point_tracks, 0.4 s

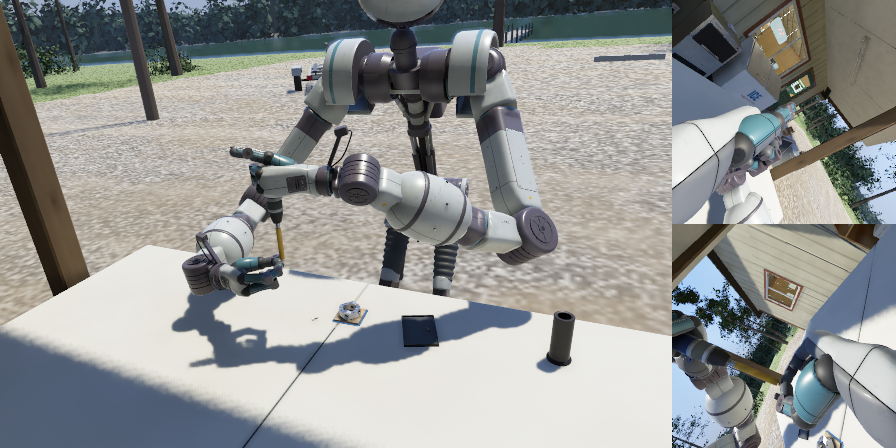R -117 93 1063, 96 -28 1, 13 41 -90, 0, tips 25 50 133, 28 66 135, 9 55 87. L -184 -125 1038, -64 -27 72, 76 -37 54, 0, tips 84 -118 98, 32 -44 78, 7 -44 75. Base. Camera 675, -8 -92 -39
0: (233.5, 278.7, 1.062)
1: (283.8, 261.7, 1.072)
2: (284.0, 266.0, 1.054)
3: (0.025, 0.050, 0.133)
4: (0.028, 0.066, 0.135)
5: (0.009, 0.055, 0.087)
10: (282.9, 177.6, 0.952)
11: (256.5, 165.7, 1.044)
12: (248.9, 168.5, 1.033)
13: (0.084, -0.118, 0.098)
14: (0.032, -0.044, 0.078)
15: (0.007, -0.044, 0.075)
base: (0.000, 0.000, 0.000)

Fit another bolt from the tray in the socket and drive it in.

0: (233.5, 278.6, 1.062)
1: (283.8, 261.6, 1.072)
2: (284.1, 265.9, 1.054)
3: (0.025, 0.051, 0.132)
5: (0.009, 0.055, 0.086)
10: (283.1, 177.6, 0.954)
11: (256.7, 166.2, 1.046)
12: (249.1, 168.9, 1.035)
13: (0.083, -0.118, 0.099)
14: (0.032, -0.049, 0.074)
15: (0.007, -0.048, 0.069)
